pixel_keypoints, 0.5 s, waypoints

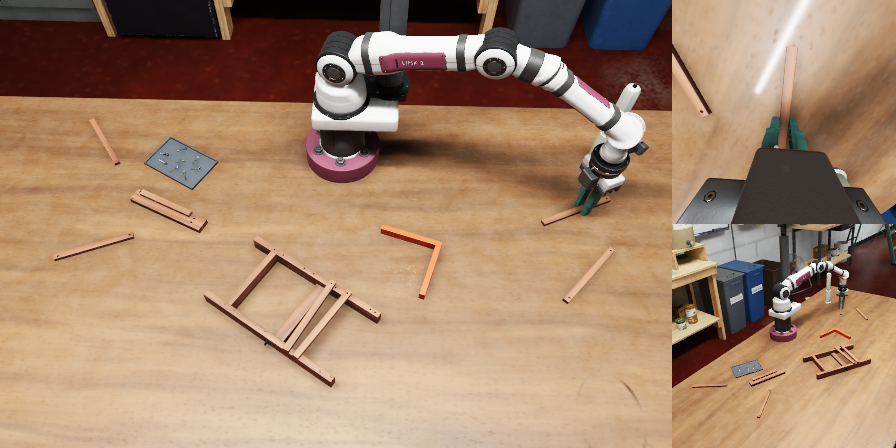R 536 -38 1289, 3 54 84, -37 -77 51, 13. Camera 1084, -3 -55 -84

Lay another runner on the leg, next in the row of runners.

R767412484751472487744458484
